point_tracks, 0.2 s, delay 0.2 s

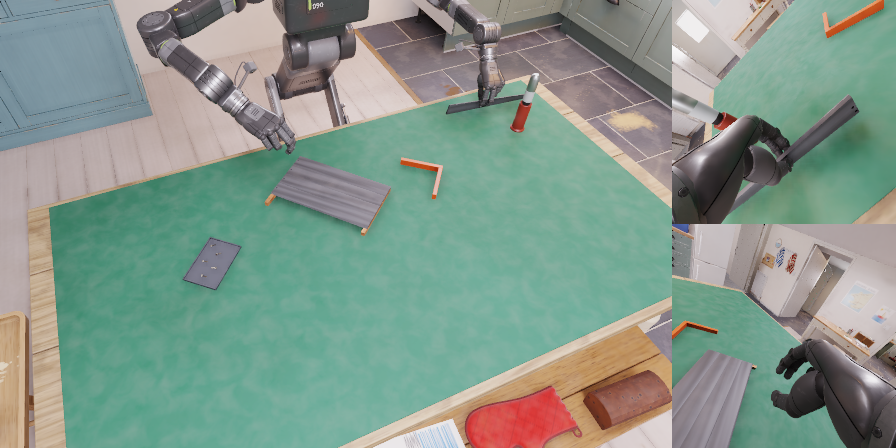R -133 -198 1246, 36 62 70, 75 25 -61, 24, tips 15 27 124, 24 66 125, 6 67 125, -10 40 66, -21 39 60. L 510 -429 1717, -1 64 77, -22 -75 62, 0, tips 15 -41 123, 23 -57 125, 6 -56 125, -10 -43 56, -21 -41 51. Base. Camera 1826, 1 -65 -76
0: (260.6, 108.2, 1.162)
1: (276.8, 143.8, 1.259)
2: (288.8, 146.5, 1.232)
3: (0.015, 0.027, 0.124)
4: (0.024, 0.066, 0.125)
5: (0.006, 0.067, 0.125)
6: (-0.010, 0.040, 0.066)
7: (-0.021, 0.039, 0.060)
10: (489.3, 70.2, 1.624)
11: (479.6, 98.7, 1.723)
12: (482.0, 102.1, 1.710)
13: (0.015, -0.041, 0.123)
14: (0.023, -0.057, 0.125)
15: (0.006, -0.056, 0.125)
16: (-0.010, -0.043, 0.056)
17: (-0.021, -0.041, 0.051)
base: (0.000, 0.000, 0.000)

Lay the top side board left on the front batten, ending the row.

0: (271.2, 112.2, 1.166)
1: (288.6, 137.1, 1.278)
2: (300.2, 143.5, 1.252)
3: (0.015, 0.026, 0.124)
4: (0.024, 0.067, 0.125)
5: (0.006, 0.068, 0.125)
10: (491.4, 64.2, 1.607)
11: (481.4, 93.4, 1.705)
12: (483.8, 96.8, 1.693)
13: (0.015, -0.054, 0.118)
14: (0.022, -0.050, 0.122)
15: (0.005, -0.048, 0.121)
17: (-0.021, -0.041, 0.052)
